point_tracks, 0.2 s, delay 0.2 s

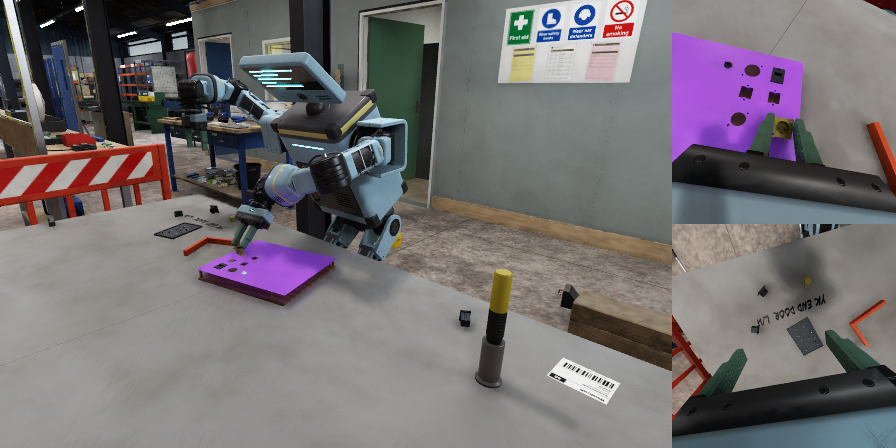R -539 -304 1579, 0 95 32, 70 23 -68, 110. L -296 59 1251, -39 85 -36, -85 -18 50, 27. Base. Camera 523, 0 -95 -32
0: (192.7, 112.8, 1.541)
1: (188.5, 143.2, 1.623)
2: (204.3, 146.4, 1.535)
10: (256.8, 209.7, 1.294)
11: (233.2, 240.7, 1.263)
12: (244.3, 243.8, 1.239)
base: (0.000, 0.000, 0.000)

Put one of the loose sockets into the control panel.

0: (192.7, 112.8, 1.541)
1: (188.4, 143.2, 1.623)
2: (204.2, 146.4, 1.535)
10: (258.1, 210.5, 1.278)
11: (238.7, 243.3, 1.238)
12: (243.7, 244.4, 1.228)
